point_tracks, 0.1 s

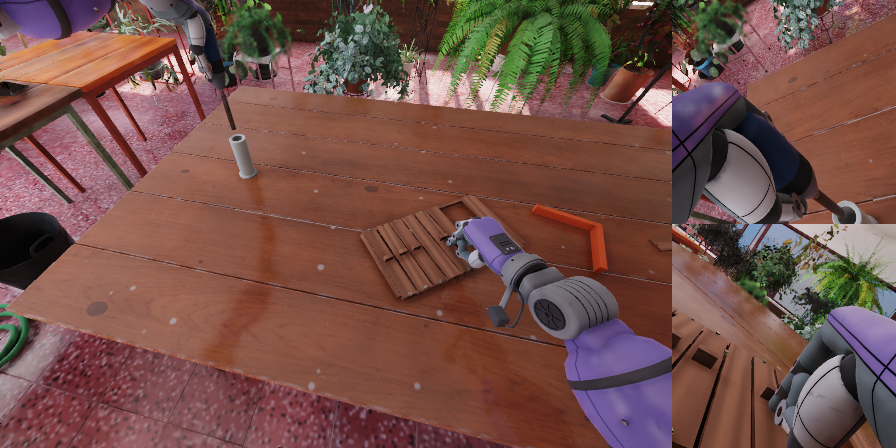R 242 39 550, -15 14 98, -24 -97 10, 0, tips 21 44 81, 17 47 124, 7 44 75, -10 40 66. L -249 -310 533, 3 65 76, 4 76 -65, 25, tips 15 -27 124, 21 -69 125, 4 -64 123, -12 -64 122. Base. Head 13 50. Camera 475, 0 -64 -77
0: (494.4, 237.0, 0.433)
1: (453.0, 246.6, 0.549)
2: (450.2, 237.2, 0.551)
3: (0.021, 0.044, 0.081)
4: (0.017, 0.047, 0.124)
5: (0.007, 0.044, 0.075)
6: (-0.010, 0.040, 0.066)
10: (183.5, -9.3, 0.442)
11: (208.2, 73.5, 0.518)
12: (214.1, 65.0, 0.547)
13: (0.015, -0.027, 0.124)
14: (0.021, -0.069, 0.125)
15: (0.004, -0.064, 0.123)
16: (-0.012, -0.064, 0.122)
base: (0.000, 0.000, 0.000)
head: (0.225, 0.874)

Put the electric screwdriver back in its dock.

0: (494.6, 237.0, 0.433)
1: (453.1, 246.6, 0.549)
2: (450.3, 237.3, 0.551)
4: (0.017, 0.048, 0.125)
5: (0.007, 0.044, 0.074)
10: (184.3, -6.8, 0.444)
11: (209.9, 73.7, 0.526)
12: (213.7, 68.1, 0.545)
13: (0.020, -0.056, 0.114)
14: (0.020, -0.049, 0.118)
15: (0.004, -0.060, 0.122)
head: (0.223, 0.874)
